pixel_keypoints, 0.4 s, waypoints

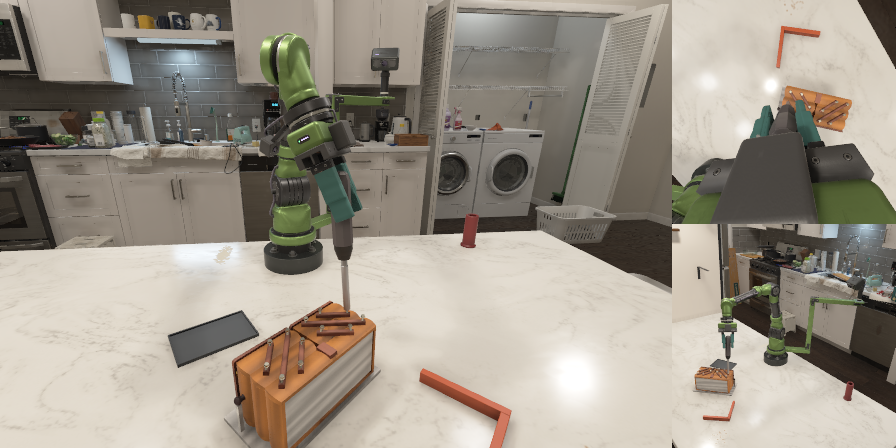R 16 -23 473, 39 91 14, -33 27 -90, 33. Camera 417, 0 -94 -33

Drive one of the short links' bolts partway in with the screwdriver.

R486360474519475478511486496
